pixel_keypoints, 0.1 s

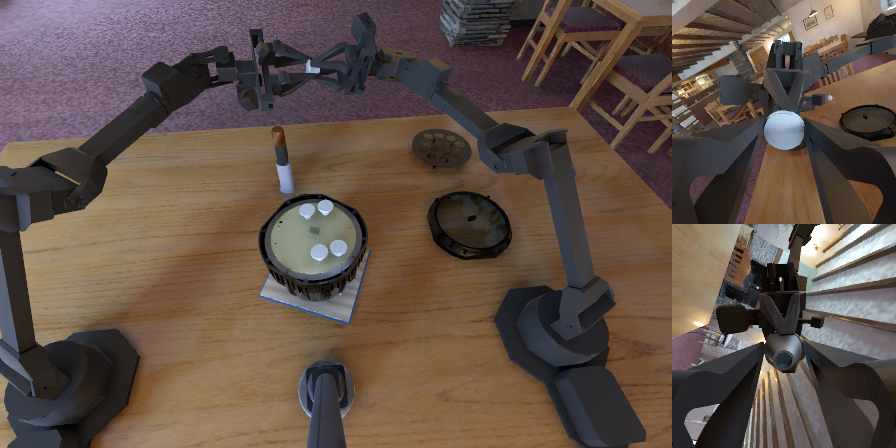R -43 -310 614, -96 13 -25, 22 -16 -96, 31. L -56 -307 611, 96 -15 24, 18 97 -13, 31. Head -6 54. Camera 659, 0 -59 -81

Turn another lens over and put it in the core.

R534266500475281511481250488 L409270500473283501469252499
